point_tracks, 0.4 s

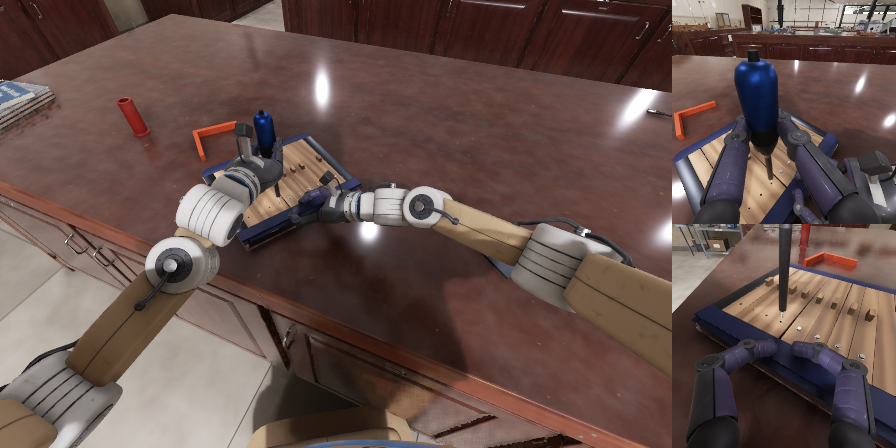R -92 -42 685, -83 -5 56, 43 -69 58, 14, tips 0 -16 130, 0 15 131. L -108 -153 577, 24 -60 76, 97 15 -19, 14, tips 0 -9 150, 0 -39 157. Base. Head -8 50. Camera 534, 0 -64 -77
0: (338.7, 205.5, 0.618)
1: (291.3, 209.5, 0.675)
2: (298.7, 199.8, 0.695)
3: (0.000, -0.016, 0.130)
4: (0.000, 0.015, 0.131)
10: (250.9, 173.3, 0.486)
11: (287.5, 144.4, 0.574)
12: (271.0, 142.6, 0.581)
13: (0.000, -0.009, 0.150)
14: (0.000, -0.039, 0.157)
base: (0.000, 0.000, 0.000)
head: (-0.141, 0.874)

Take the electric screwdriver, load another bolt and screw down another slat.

0: (338.6, 205.5, 0.618)
1: (291.2, 209.5, 0.675)
2: (298.7, 199.8, 0.695)
3: (0.000, -0.016, 0.131)
10: (251.4, 177.1, 0.491)
11: (284.3, 147.6, 0.580)
12: (274.6, 146.5, 0.584)
13: (0.003, -0.058, 0.109)
14: (-0.003, 0.027, 0.138)
head: (-0.140, 0.874)
